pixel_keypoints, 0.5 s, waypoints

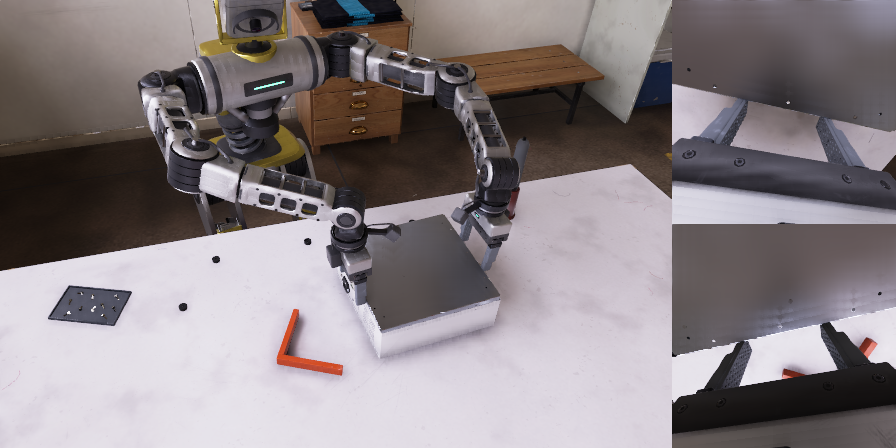R 34 120 1174, 6 72 70, 32 64 -69, 84. L 302 57 1241, -7 75 66, -33 -64 69, 84. Base. Camera 1710, 0 -76 -65

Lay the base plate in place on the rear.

R518522498513558497529609500 L649481497621520496644569494 B500500500
